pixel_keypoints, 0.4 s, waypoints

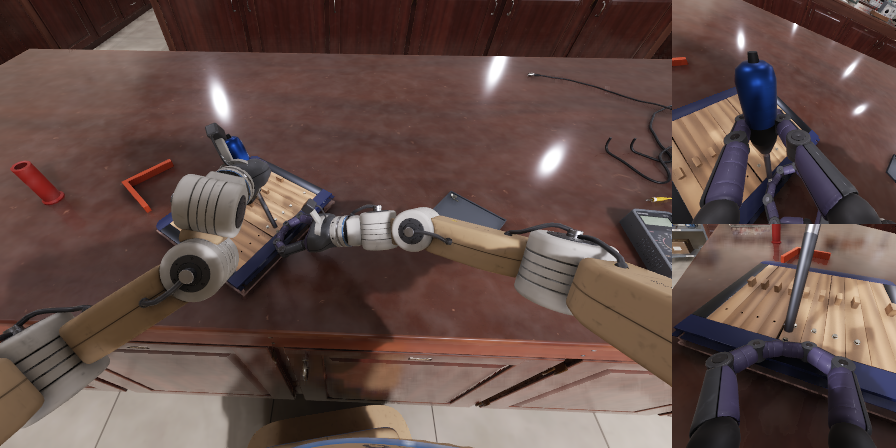R -127 22 654, -87 5 49, 30 -73 61, 0, tips 0 -6 130, 0 3 129. L -149 -113 566, -2 -39 92, 93 -34 -13, 16, tips 0 -9 150, 0 -42 157. Base. Head -8 50. Camera 548, 0 -64 -77

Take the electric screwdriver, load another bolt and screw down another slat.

R488512501t500502499i500497499 L413416516430403524420409517t504449455i496569482 B500500500 E500500
